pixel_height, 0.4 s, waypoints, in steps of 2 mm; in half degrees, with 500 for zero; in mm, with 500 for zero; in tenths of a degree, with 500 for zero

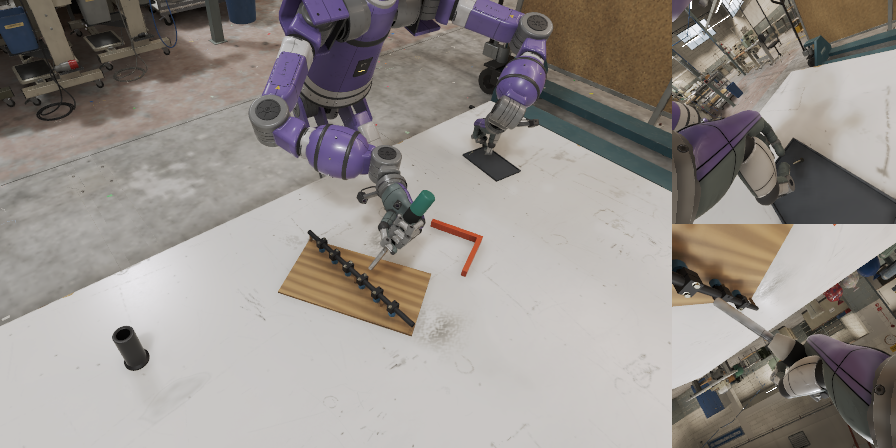R 104 636 613, -43 -19 -88, 79 39 -47, 0, tips 35 64 103, 20 38 68, 5 37 67, -9 35 60. L 454 814 1178, 0 100 3, 6 3 -100, 4, tips 17 -33 106, 18 -61 108, 7 -44 74, -10 -40 66. Base. Camera 1596, 0 69 72, 100 -1 0

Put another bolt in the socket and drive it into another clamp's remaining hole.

R388242480500500500500t499501499i501508489m500508493r499510493 L485154381500508500499t500500500i500500500m500500499r500500500 B500500500
